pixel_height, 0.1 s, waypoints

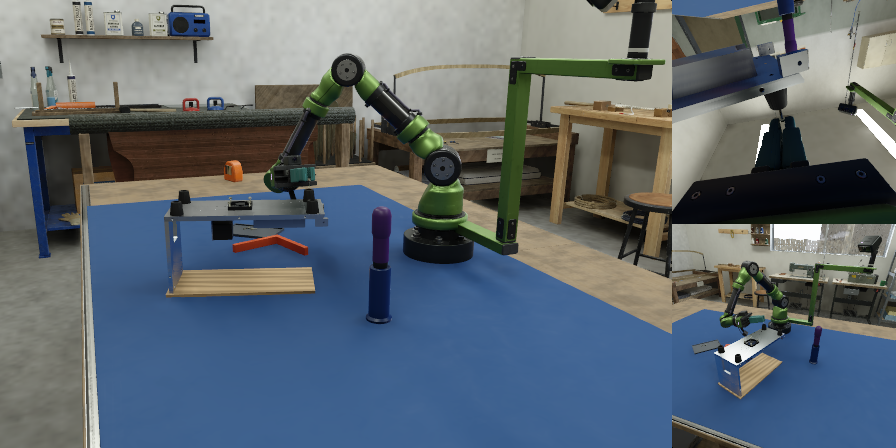R -60 254 1282, 37 -23 -90, 93 1 37, 6. Camera 473, 0 27 96, 100 -1 0

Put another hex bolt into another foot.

R306174218500500500499
